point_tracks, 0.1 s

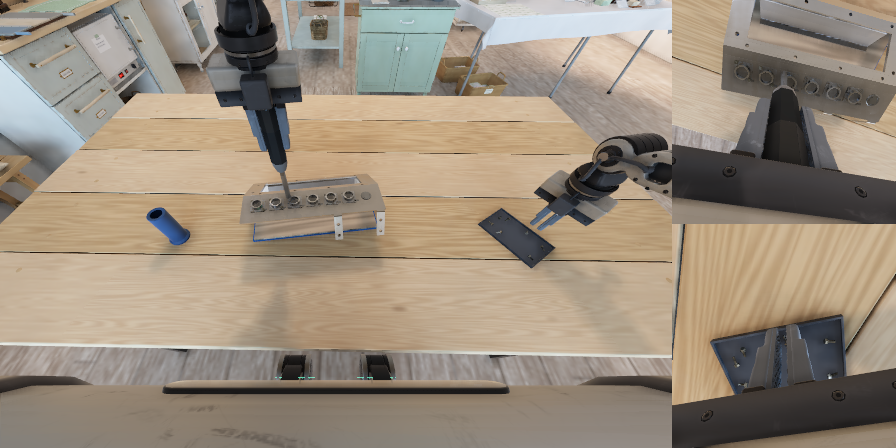R 498 -3 556, 5 55 83, 55 68 -48, 7. L -105 -141 387, 0 57 82, 99 -11 7, 28. Base. Head 0 55. Camera 492, 0 -57 -82
0: (581.4, 188.4, 0.456)
1: (533.9, 217.9, 0.562)
2: (545.0, 225.5, 0.549)
10: (252.3, 57.7, 0.289)
11: (287.6, 139.0, 0.389)
12: (259.1, 141.2, 0.385)
base: (0.000, 0.000, 0.000)
head: (0.000, 0.961)

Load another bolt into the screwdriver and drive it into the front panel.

0: (581.2, 188.4, 0.456)
1: (533.5, 217.7, 0.563)
2: (545.1, 225.7, 0.549)
10: (253.6, 62.7, 0.293)
11: (280.0, 142.5, 0.392)
12: (268.1, 143.4, 0.391)
